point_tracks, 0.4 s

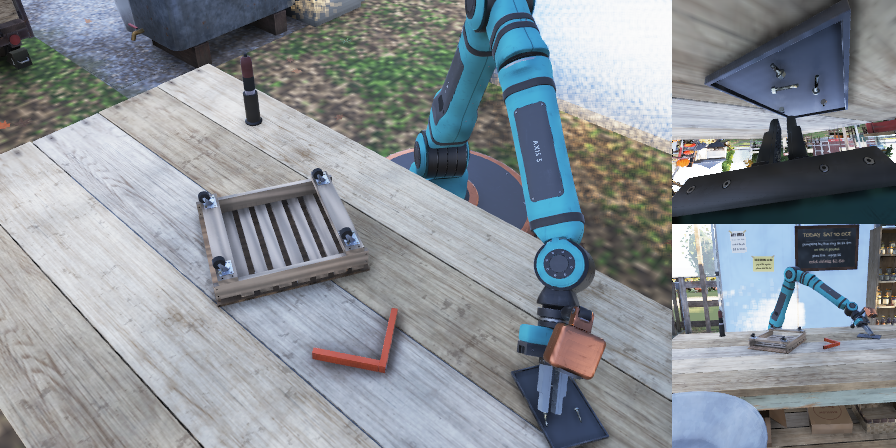R 343 290 941, -15 98 -11, 99 15 0, 10. Base. Camera 889, -1 -73 -68
0: (557.0, 328.7, 0.954)
1: (539.8, 402.4, 0.941)
2: (558.3, 405.2, 0.941)
base: (0.000, 0.000, 0.000)

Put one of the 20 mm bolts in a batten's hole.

0: (556.0, 330.9, 0.960)
1: (538.6, 404.2, 0.945)
2: (557.1, 407.1, 0.945)
